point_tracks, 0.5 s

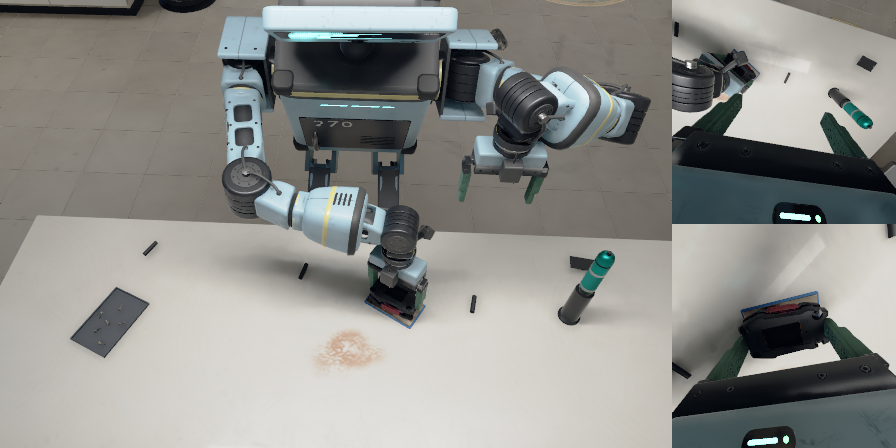R 131 148 1196, 4 66 75, 82 40 -40, 103. L 290 -53 992, 0 63 77, 100 4 -4, 110. Base. Camera 1073, 0 -63 -78
0: (397.3, 257.0, 1.106)
1: (371.1, 278.0, 1.221)
2: (419.8, 303.6, 1.171)
10: (510.7, 144.7, 0.899)
11: (530.6, 195.1, 0.990)
12: (458.5, 192.4, 0.995)
base: (0.000, 0.000, 0.000)

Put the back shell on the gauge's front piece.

0: (397.4, 257.7, 1.108)
1: (373.2, 279.7, 1.221)
2: (417.8, 303.1, 1.175)
10: (510.7, 144.6, 0.899)
11: (530.6, 195.1, 0.990)
12: (458.5, 192.3, 0.995)
